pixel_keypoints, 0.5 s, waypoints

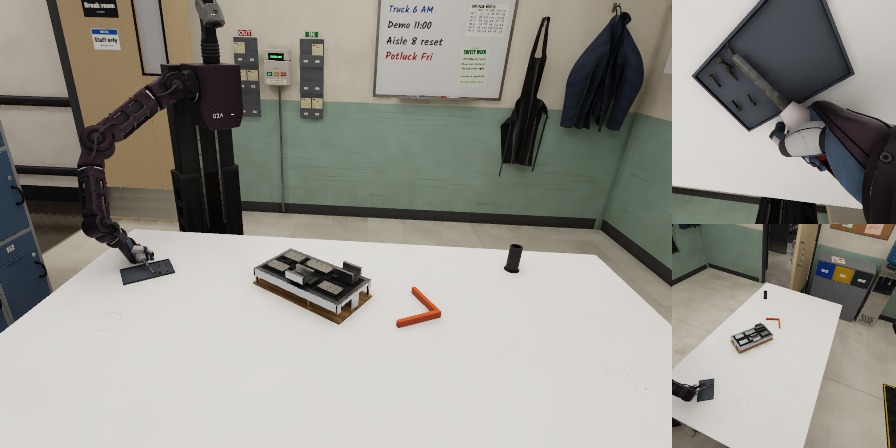R -603 95 1347, 67 -3 74, -26 93 27, 0, tips 30 53 86, 16 29 60, 4 28 61, -7 24 57, -18 24 56. Base. Camera 671, 2 -91 -41

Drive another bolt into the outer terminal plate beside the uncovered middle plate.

R282531501321524501320532502t498502499i501510486m500509486r499512488l500511480 B500500500
